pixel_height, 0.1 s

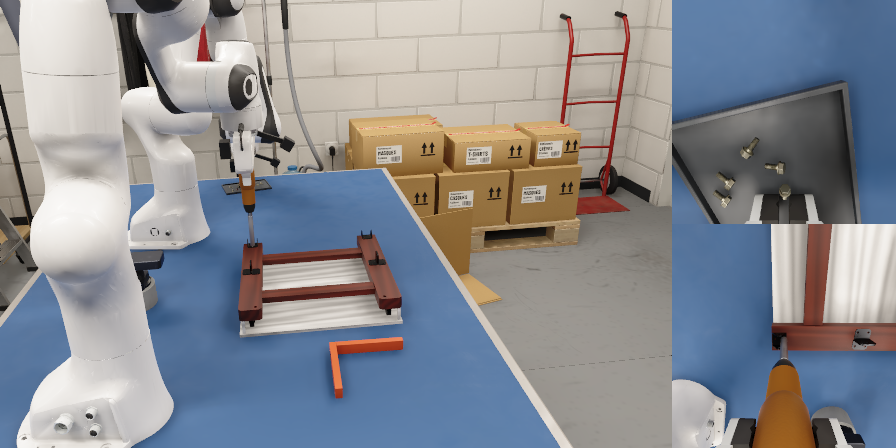R -207 389 1242, 0 100 0, 11 0 -99, 35. L -306 603 1839, 0 100 0, 9 0 -100, 6. Camera 618, -1 38 93, 100 3 0

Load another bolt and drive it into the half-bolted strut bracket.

R246176226500500500465 L247183013500500500502
